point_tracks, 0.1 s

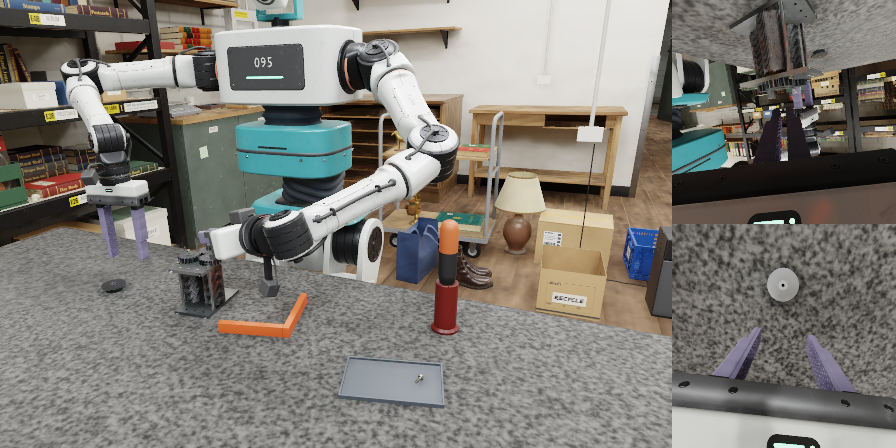R -475 64 1082, 3 95 32, -96 -6 26, 70. L -240 23 893, -66 2 75, -73 24 -64, 8. Base. Camera 451, -3 -95 -32
0: (118.3, 200.7, 1.043)
1: (144.2, 252.7, 1.070)
2: (110.9, 249.7, 1.093)
10: (240.3, 235.0, 0.803)
11: (201.4, 237.2, 0.884)
12: (214.9, 233.4, 0.902)
base: (0.000, 0.000, 0.000)

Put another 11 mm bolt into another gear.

10: (240.5, 237.2, 0.804)
11: (203.6, 238.6, 0.888)
12: (213.2, 235.9, 0.901)
